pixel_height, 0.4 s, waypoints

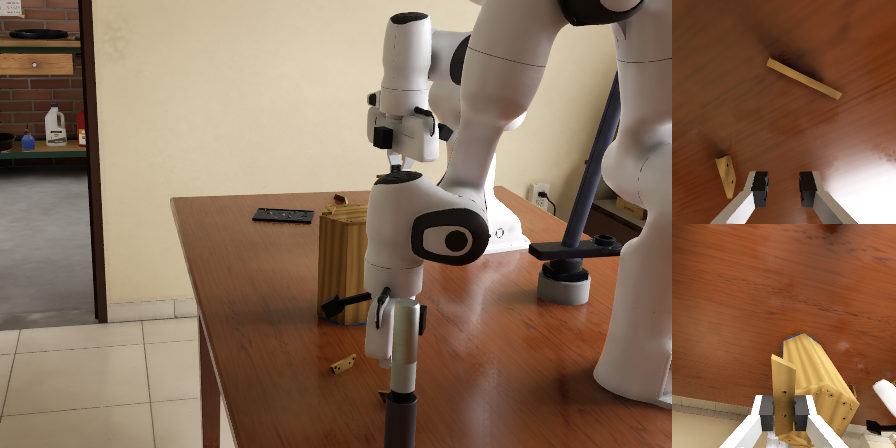R 133 371 1586, -1 100 0, 46 0 -89, 16. L 100 578 1217, 0 100 0, 26 0 97, 26. Camera 626, 1 29 96, 100 -3 0

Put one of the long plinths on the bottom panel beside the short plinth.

R364175249499512499484 L388353048500500500500
